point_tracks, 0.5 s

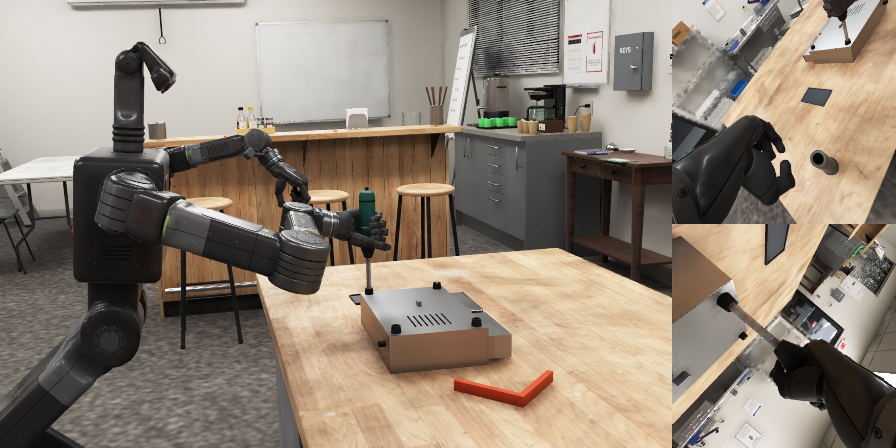R 129 32 1617, 94 13 -31, 31 -1 95, 0, tips 37 65 102, 19 34 73, 5 33 73, -9 27 69, -21 27 69. L -118 -37 2044, 4 98 18, -95 -2 33, 4, tips 17 -33 107, 18 -61 108, 6 -43 74, -10 -40 66, -21 -39 59. Base. Camera 1303, -4 -98 -19
0: (341.9, 230.5, 1.654)
1: (392.1, 237.6, 1.607)
2: (394.2, 237.4, 1.626)
3: (0.037, 0.065, 0.102)
4: (0.019, 0.034, 0.073)
5: (0.005, 0.033, 0.073)
6: (-0.009, 0.027, 0.069)
7: (-0.021, 0.027, 0.069)
10: (290.6, 167.2, 2.022)
11: (288.9, 209.8, 2.048)
12: (296.7, 210.0, 2.040)
13: (0.017, -0.033, 0.107)
14: (0.018, -0.061, 0.108)
15: (0.006, -0.043, 0.074)
16: (-0.010, -0.040, 0.066)
17: (-0.021, -0.039, 0.059)
base: (0.000, 0.000, 0.000)

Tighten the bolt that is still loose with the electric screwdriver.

0: (342.1, 232.3, 1.656)
1: (392.1, 239.2, 1.608)
2: (394.3, 239.1, 1.627)
3: (0.034, 0.072, 0.098)
4: (0.022, 0.045, 0.054)
5: (0.006, 0.044, 0.056)
6: (-0.011, 0.043, 0.053)
7: (-0.022, 0.041, 0.047)
10: (290.8, 167.2, 2.023)
11: (289.1, 209.9, 2.048)
12: (296.9, 210.0, 2.040)
14: (0.018, -0.060, 0.108)
15: (0.006, -0.044, 0.073)
17: (-0.021, -0.040, 0.059)
